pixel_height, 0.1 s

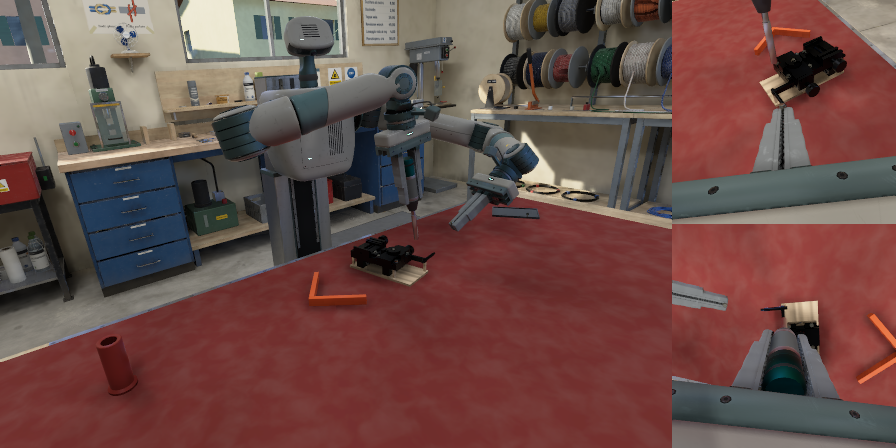R 160 269 887, 13 99 7, -82 15 -56, 34. L 292 377 956, -76 56 -34, -41 0 91, 3. Base. Camera 481, -2 35 94, 100 7 0

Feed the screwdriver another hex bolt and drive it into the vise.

R427180240509500479466 L455224103500500500497 B500500500
